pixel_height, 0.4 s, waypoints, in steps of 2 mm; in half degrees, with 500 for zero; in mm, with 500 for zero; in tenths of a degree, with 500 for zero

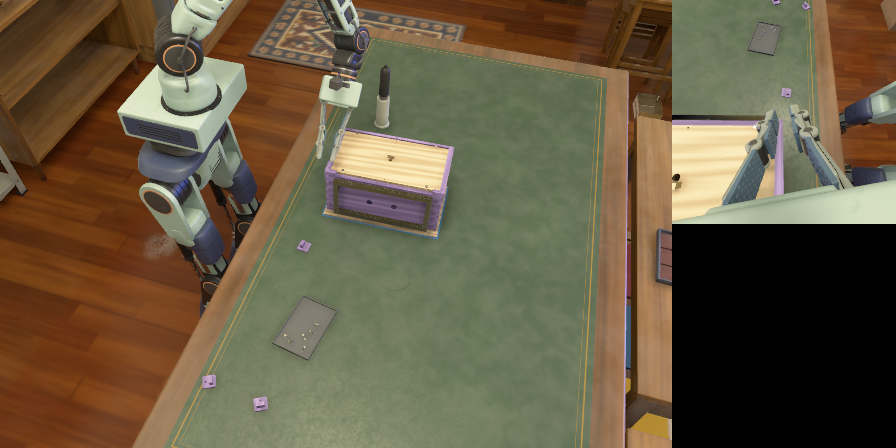R -29 1029 1084, -23 75 -62, -97 -23 7, 20. Base. Camera 2000, 0 77 64, 100 1 0

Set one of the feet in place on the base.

R305194459543528480500 B500500500
